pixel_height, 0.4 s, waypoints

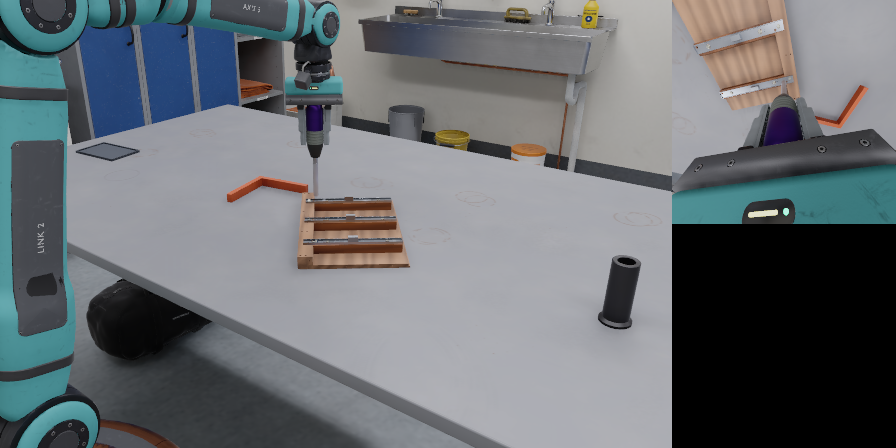R -45 363 1244, 0 100 0, -100 0 -2, 35. Base. Camera 526, 0 41 91, 100 1 0

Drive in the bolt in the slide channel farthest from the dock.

R309139161500500500465 B500500500
